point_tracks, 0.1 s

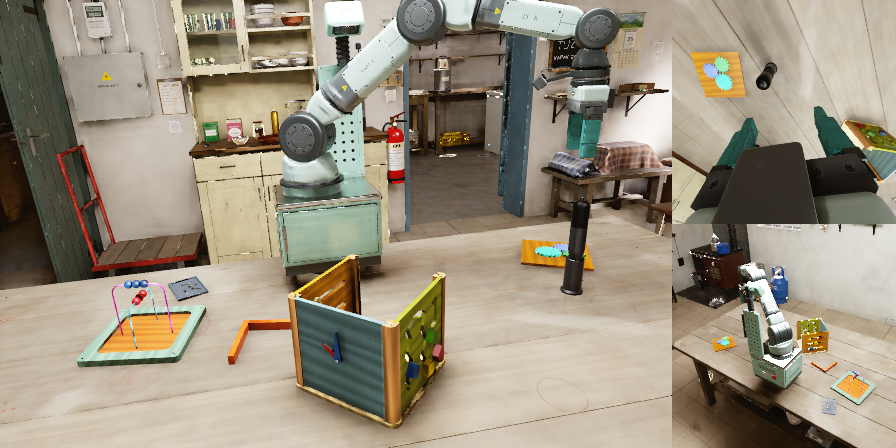R 500 -156 933, 5 94 33, -20 33 -92, 82. Camera 536, -6 -94 -33
0: (587.0, 85.4, 0.893)
1: (572.4, 142.3, 0.980)
2: (587.3, 151.2, 0.885)

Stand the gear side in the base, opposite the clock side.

0: (583.5, 97.0, 0.944)
1: (569.2, 150.1, 1.031)
2: (584.4, 159.3, 0.936)
